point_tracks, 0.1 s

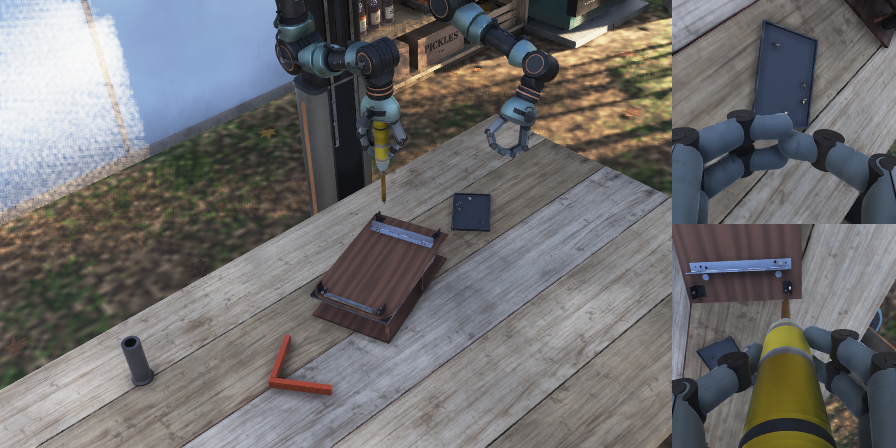R 107 -168 1759, 9 76 64, -86 -26 43, 23, tips 0 -21 145, 12 21 146, -12 19 146. L 412 -175 1941, -37 89 27, -93 -33 -17, 0, tips 0 5 128, 12 -3 129, -12 -4 130. Base. Camera 2012, -8 -77 -63
0: (379.4, 103.8, 1.682)
1: (390.6, 151.3, 1.749)
2: (373.7, 147.1, 1.768)
3: (0.000, -0.021, 0.145)
4: (0.012, 0.021, 0.146)
5: (-0.012, 0.019, 0.146)
10: (519.4, 109.2, 1.909)
11: (495.2, 152.1, 1.940)
12: (502.3, 154.9, 1.943)
13: (0.000, 0.005, 0.128)
14: (0.012, -0.003, 0.129)
15: (-0.012, -0.004, 0.130)
base: (0.000, 0.000, 0.000)

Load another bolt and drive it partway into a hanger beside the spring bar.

0: (377.5, 104.7, 1.680)
1: (386.1, 151.5, 1.750)
2: (374.8, 148.7, 1.763)
3: (0.000, 0.004, 0.133)
4: (0.012, 0.000, 0.138)
5: (-0.012, -0.001, 0.138)
10: (518.2, 109.6, 1.907)
11: (494.0, 152.6, 1.937)
12: (501.1, 155.3, 1.941)
13: (0.000, 0.004, 0.128)
15: (-0.012, -0.003, 0.129)
base: (0.000, -0.002, 0.000)
